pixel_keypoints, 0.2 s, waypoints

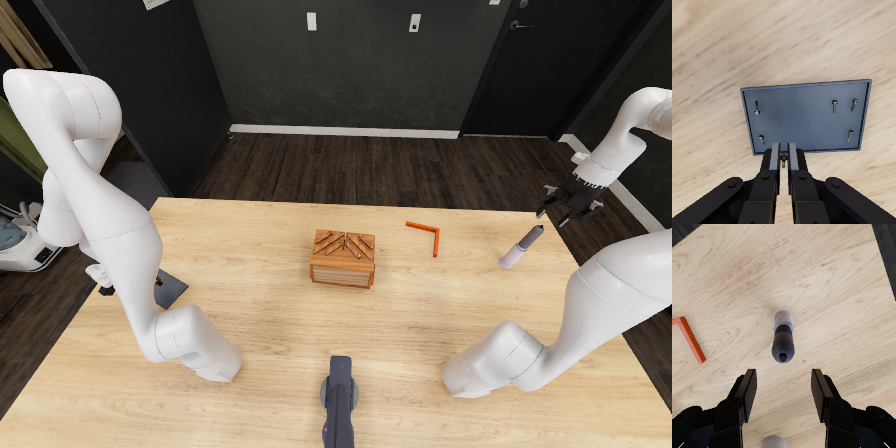R 625 -24 736, 0 64 77, 84 42 -35, 50. L -572 179 813, 6 59 81, -85 -39 35, 6. Camera 1581, 0 -64 -77

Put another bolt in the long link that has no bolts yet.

R746439500 L302526486331555483332560482
